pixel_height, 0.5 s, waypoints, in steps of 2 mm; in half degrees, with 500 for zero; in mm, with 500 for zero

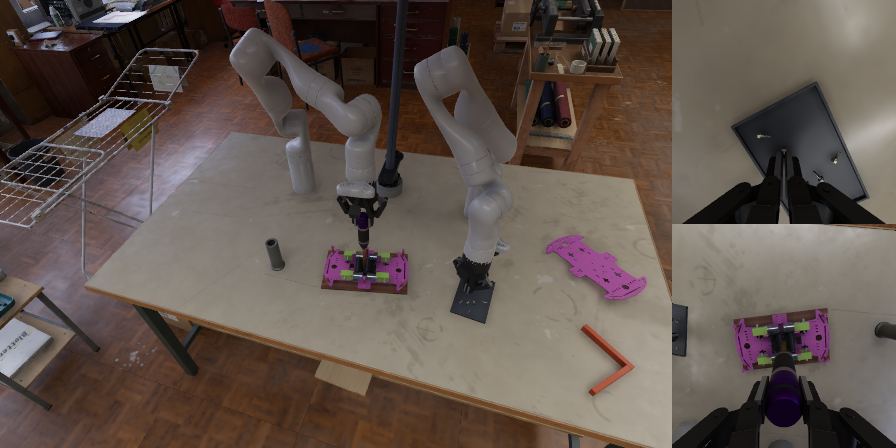R 17 720 758, 0 100 0, -97 0 26, 32. L 312 924 666, 0 100 0, 59 0 -81, 2. Camera 1712, -6 69 72, 100 8 0

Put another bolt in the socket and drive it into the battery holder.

R362217497500500500483 L469282400500500500498
